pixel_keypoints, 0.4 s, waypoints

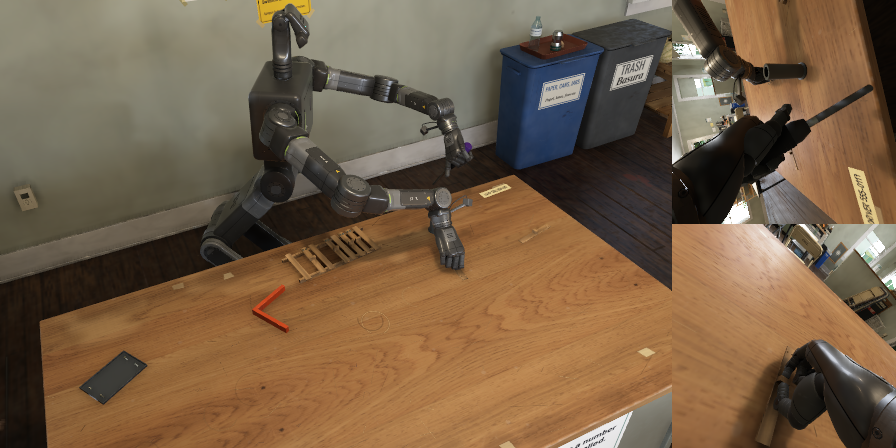R 367 134 1878, 4 80 60, 33 55 -76, 0, tips 18 36 106, 19 55 107, 7 43 71, -10 40 64, -21 39 57. L 460 -198 2063, 73 60 32, 34 -72 60, 0, tips 64 -97 79, 21 -29 72, 5 -27 62, -11 -25 57, -29 -45 74. Base. Camera 2001, -5 -80 -59

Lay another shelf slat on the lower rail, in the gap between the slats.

R618516499612556501617565497t500502499i500498499m500500496r500500497l500500497 L607380500631411500630416500t500501501i501500496m500499499r500499497l500500500 B500500500
